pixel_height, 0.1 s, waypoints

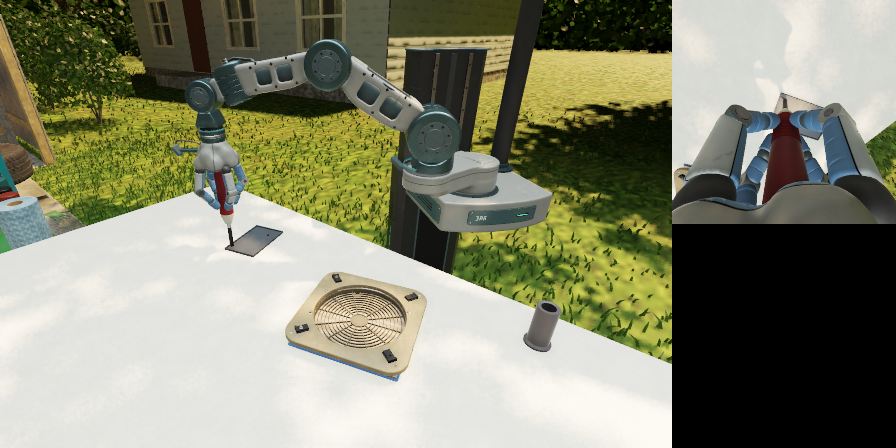R -292 379 849, 1 100 -1, 76 0 65, 27, tips 0 -21 156, 24 0 156, 0 26 156, -23 0 157. Base. Camera 523, 0 47 88, 100 0 0

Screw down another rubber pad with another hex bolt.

R223200144500532501486t501520489i460501472m503460472r537502476 B500500499
